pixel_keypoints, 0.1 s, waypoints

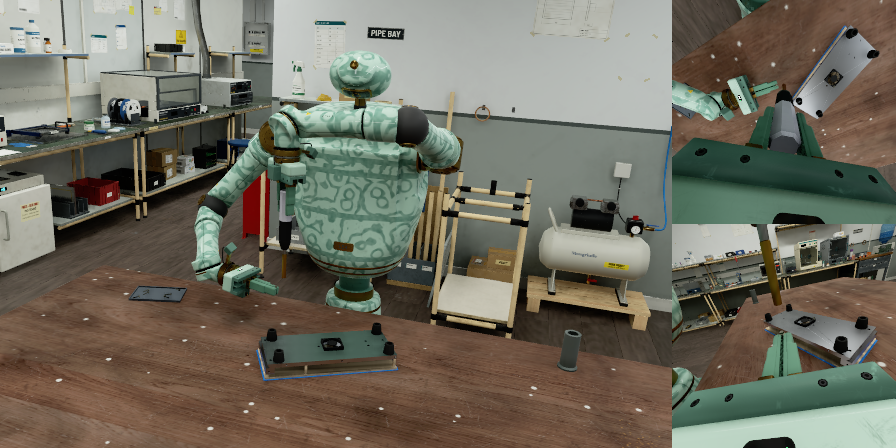R -165 173 1613, 89 26 -38, -43 18 -88, 2. L -125 -38 1536, -5 96 29, 55 26 -79, 29. Base. Camera 1515, 5 -96 -29

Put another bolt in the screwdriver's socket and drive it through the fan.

R407575495445594492443597496 L450405500453478503445472497 B500500500
